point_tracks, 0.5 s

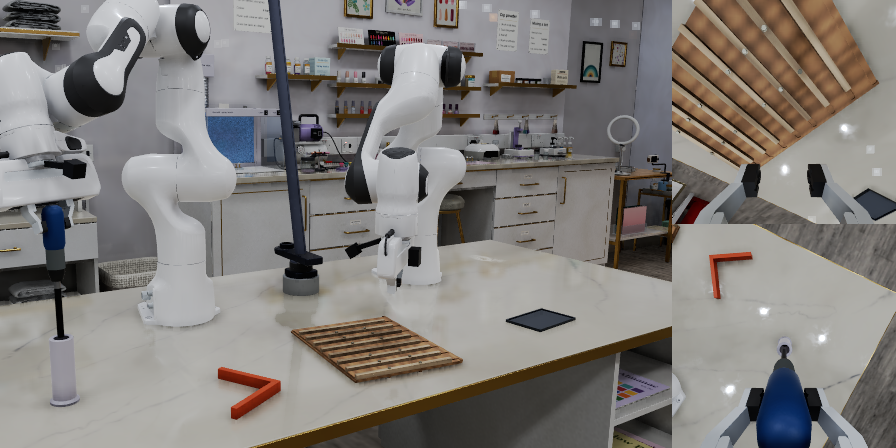R -464 0 1126, 28 96 -1, -53 15 -83, 34. L 125 128 1465, -1 98 18, 29 -17 94, 40. Camera 509, 1 -98 -17
0: (31.3, 152.6, 1.127)
1: (66.0, 220.3, 1.148)
2: (37.0, 225.3, 1.103)
10: (395.3, 227.6, 1.443)
11: (396.6, 279.5, 1.493)
12: (390.8, 286.5, 1.436)

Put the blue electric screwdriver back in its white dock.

0: (32.9, 182.9, 1.136)
1: (58.6, 251.4, 1.143)
2: (47.8, 253.7, 1.126)
10: (395.3, 227.6, 1.444)
11: (396.6, 279.5, 1.493)
12: (390.8, 286.5, 1.436)
